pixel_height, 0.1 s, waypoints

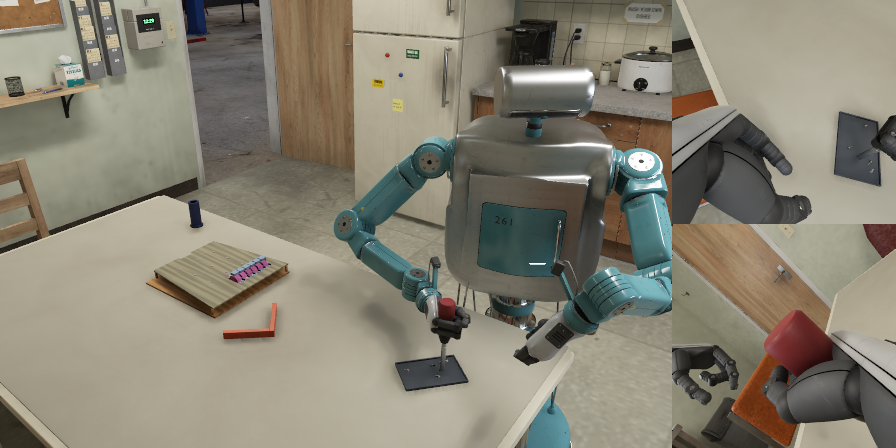R 283 758 1042, 83 3 -56, -56 8 -83, 0, tips 35 65 102, 20 39 66, 6 39 65. L 359 721 935, -10 68 73, 66 -50 56, 14, tips 15 -26 124, 15 -68 125, 7 -44 74. Base. Camera 899, -1 43 90, 100 3 0

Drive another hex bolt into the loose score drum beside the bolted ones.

R467327140501473500500t499501499i501509492m500508492 L525344178500500500499t500500500i500501500m500500500 B500500500
